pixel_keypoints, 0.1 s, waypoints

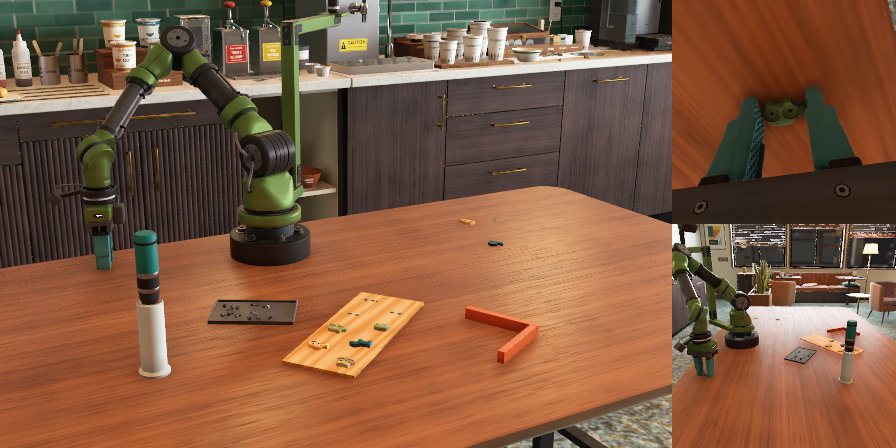R -470 72 1750, 0 95 30, -16 -29 94, 34. Camera 605, 0 -95 -30

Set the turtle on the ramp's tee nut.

R268443488271534490274523487
